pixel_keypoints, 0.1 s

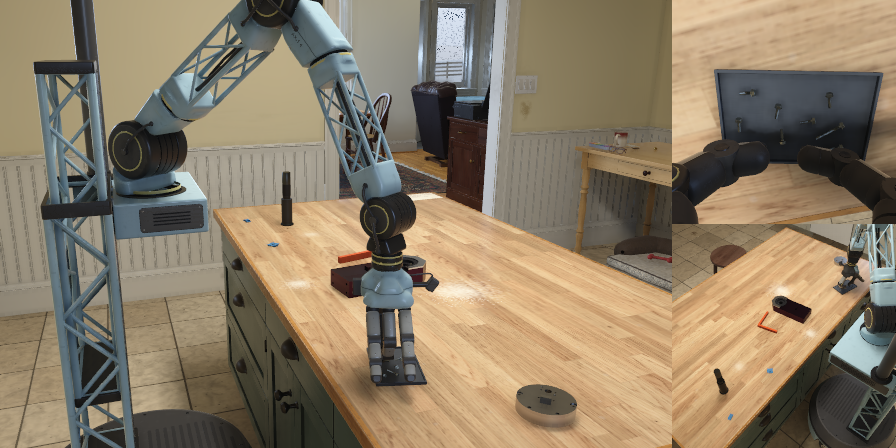R 97 251 1244, 0 97 26, 4 26 -96, 22, tips 0 -24 158, 30 125 157, 0 21 160, -30 123 159. Camera 1362, 0 -96 -26

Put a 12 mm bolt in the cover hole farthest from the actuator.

R548604501545683497549694505t500505500i500499501m500495500r500503498
